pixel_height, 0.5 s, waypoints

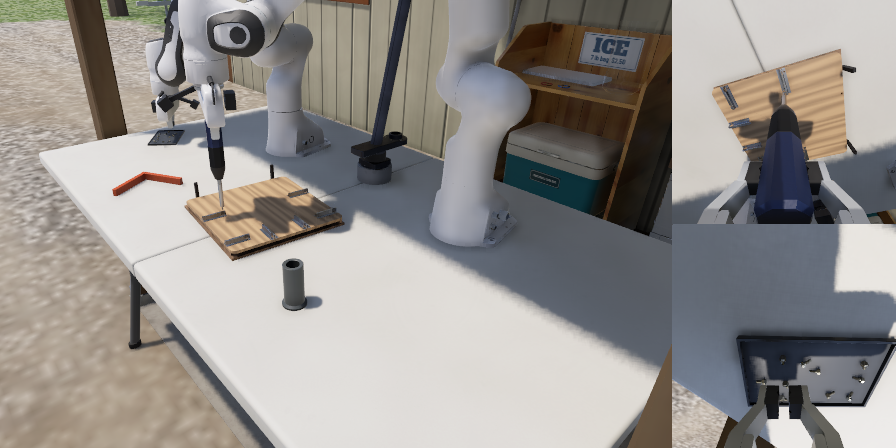R -587 543 1729, 1 100 -1, 9 -1 -100, 8. L -270 349 1066, -1 100 1, -31 -1 95, 33. Camera 587, 0 48 88, 100 0 0

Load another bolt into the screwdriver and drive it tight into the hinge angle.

R170123042500500501510 L213128240500500500467
